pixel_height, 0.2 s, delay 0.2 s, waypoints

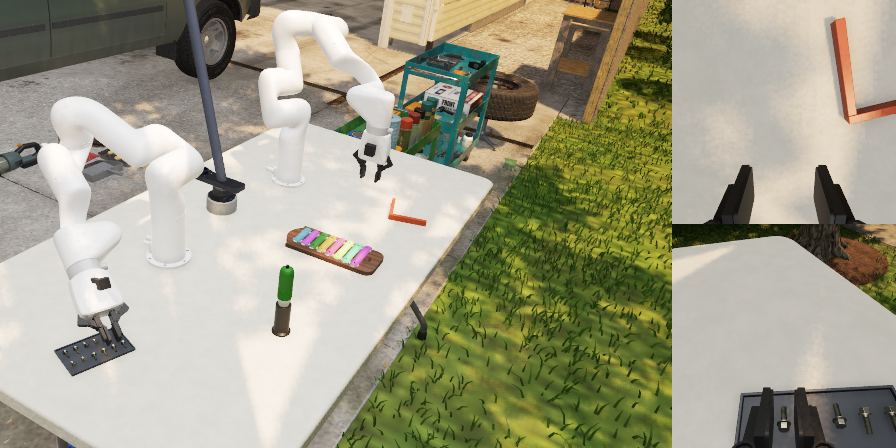R -399 966 1088, 55 50 -67, -77 -1 -64, 15. L 225 860 1884, 0 100 0, 91 0 -42, 45. Camera 1010, 6 49 87, 99 -12 0

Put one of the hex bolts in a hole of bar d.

R110333037500500500500 L370172151500500500500
